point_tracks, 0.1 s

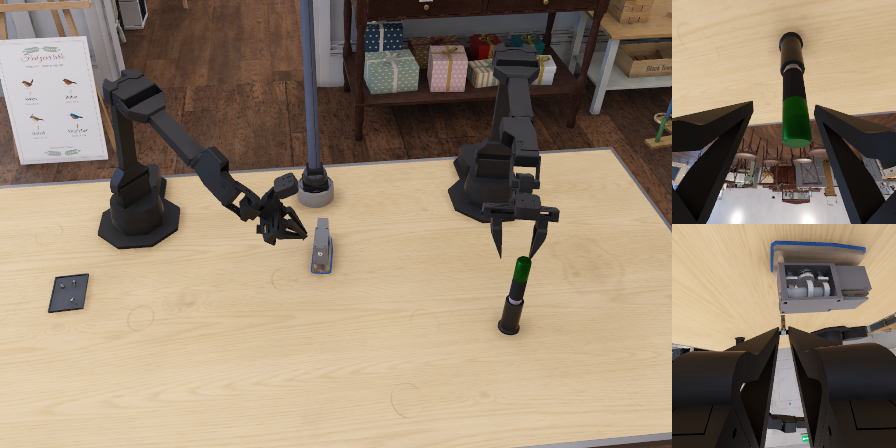R -75 21 1564, 75 42 51, -10 -69 72, 8. L 373 64 1411, -4 97 22, 99 7 -13, 56. Camera 1152, 0 -76 -64
0: (260.6, 209.3, 1.502)
1: (302.8, 236.2, 1.554)
2: (302.0, 227.7, 1.574)
10: (520.4, 196.9, 1.384)
11: (533.2, 254.9, 1.406)
12: (496.0, 252.2, 1.416)

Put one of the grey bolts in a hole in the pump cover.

0: (270.5, 210.6, 1.506)
1: (313.3, 234.5, 1.559)
2: (311.7, 227.9, 1.577)
10: (524.6, 197.1, 1.382)
11: (538.3, 255.0, 1.404)
12: (501.1, 253.2, 1.410)
